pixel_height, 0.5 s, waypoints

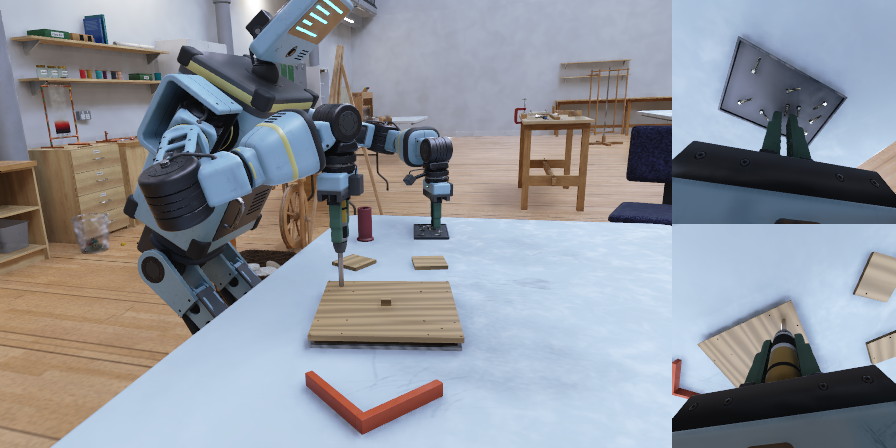R -2 252 934, -1 100 1, 31 0 95, 30. L 272 359 1403, 0 100 0, -10 0 100, 9. Base. Camera 385, -1 24 97, 100 4 0

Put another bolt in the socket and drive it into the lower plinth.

R339234129500500501470 L435223022500500500501 B500500500
